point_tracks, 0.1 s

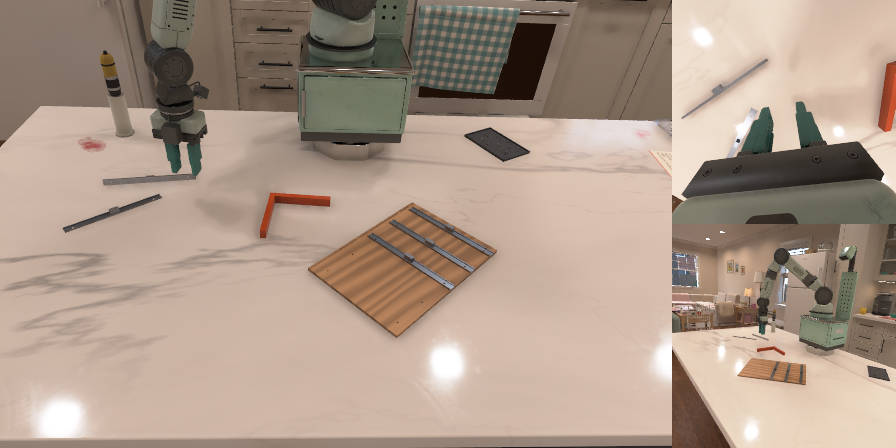R -316 -121 1047, -4 78 62, 99 14 -10, 34. Camera 649, 4 -78 -62
0: (176.4, 113.1, 0.972)
1: (173.2, 163.8, 1.050)
2: (197.5, 167.0, 1.045)

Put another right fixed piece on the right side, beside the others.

0: (157.9, 109.2, 0.995)
1: (155.5, 160.0, 1.070)
2: (180.4, 161.3, 1.070)
